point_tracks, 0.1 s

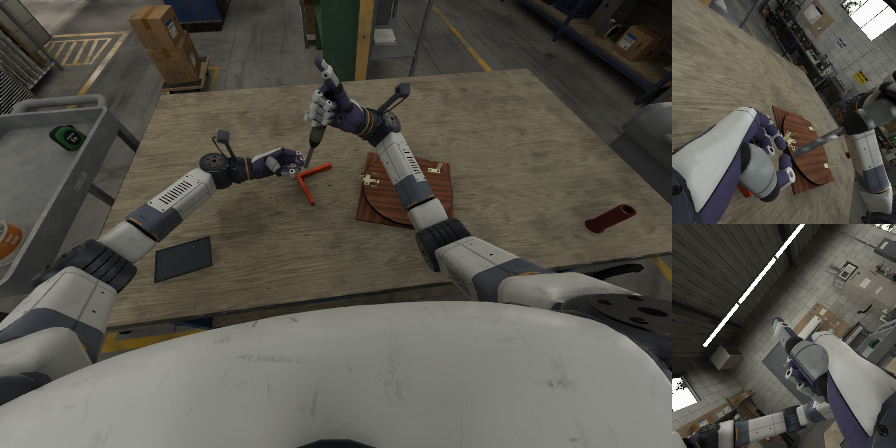R -45 -216 424, -50 54 -68, -70 -71 -6, 0, tips 68 94 80, 22 35 64, 5 32 59, -11 29 55, -27 35 67. L -92 -155 631, 94 34 -3, -29 74 -61, 0, tips 17 -36 106, 18 -58 108, 6 -42 72, -10 -40 65, -21 -39 58. Base. Camera 605, 0 -50 -87
0: (341.6, 97.4, 0.505)
1: (314.9, 112.1, 0.424)
2: (307.4, 104.2, 0.423)
3: (0.068, 0.094, 0.080)
4: (0.022, 0.035, 0.064)
5: (0.005, 0.032, 0.059)
6: (-0.011, 0.029, 0.055)
7: (-0.027, 0.035, 0.067)
10: (262.4, 153.3, 0.635)
11: (300.7, 169.7, 0.625)
12: (303.5, 165.5, 0.637)
13: (0.017, -0.036, 0.106)
14: (0.018, -0.058, 0.108)
15: (0.006, -0.042, 0.072)
16: (-0.010, -0.040, 0.065)
17: (-0.021, -0.039, 0.058)
base: (0.000, 0.000, 0.000)

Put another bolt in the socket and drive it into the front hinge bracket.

0: (345.4, 97.8, 0.503)
1: (317.8, 112.4, 0.424)
2: (310.4, 104.5, 0.423)
3: (0.064, 0.096, 0.080)
4: (0.022, 0.036, 0.061)
5: (0.005, 0.036, 0.056)
6: (-0.011, 0.031, 0.051)
7: (-0.028, 0.037, 0.063)
10: (256.2, 151.5, 0.633)
11: (294.8, 168.4, 0.626)
12: (297.5, 164.2, 0.638)
15: (0.006, -0.043, 0.074)
17: (-0.021, -0.039, 0.059)
